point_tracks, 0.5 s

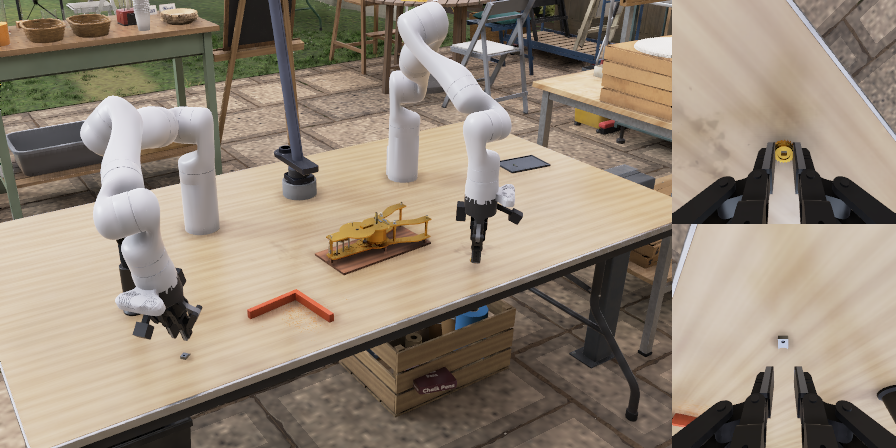R -303 200 1431, 12 70 70, -95 -13 29, 19. L 333 64 1761, 1 90 45, -20 44 -88, 16. Camera 876, -1 -90 -44
0: (159.7, 287.2, 1.347)
1: (186.6, 329.0, 1.425)
2: (168.6, 325.5, 1.437)
10: (479.5, 203.9, 1.708)
11: (475.3, 253.5, 1.746)
12: (475.8, 246.4, 1.777)

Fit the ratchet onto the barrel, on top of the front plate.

10: (448.5, 179.9, 1.712)
11: (441.5, 226.7, 1.764)
12: (439.8, 222.4, 1.781)
